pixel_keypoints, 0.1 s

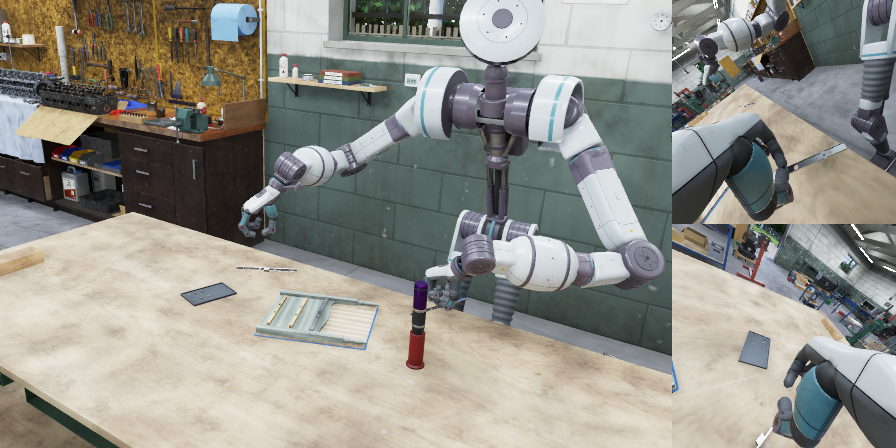R -258 40 2002, -3 94 33, -94 9 -34, 7, tips 24 38 133, 26 78 135, 8 54 92. L 296 239 1743, -7 92 39, 65 34 -68, 0, tips 24 -45 133, 28 -68 136, 9 -56 79. Base. Camera 1608, 3 -94 -33

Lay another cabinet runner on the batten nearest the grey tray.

R422465500425516499419517501t500500500i500500500m500500500 L589560512586616512581612511t502491496i501508496m500500500 B500500500
